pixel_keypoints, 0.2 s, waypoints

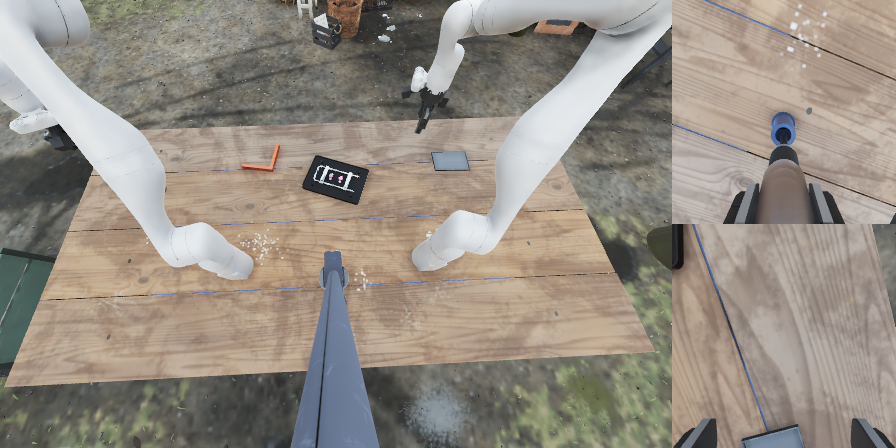R 309 -378 824, -1 36 93, 26 -90 35, 85. L -715 -231 673, -1 36 93, -91 38 -15, 34. Camera 800, 0 -36 -93

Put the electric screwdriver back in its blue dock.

R596301500 L231350553270396549277393541
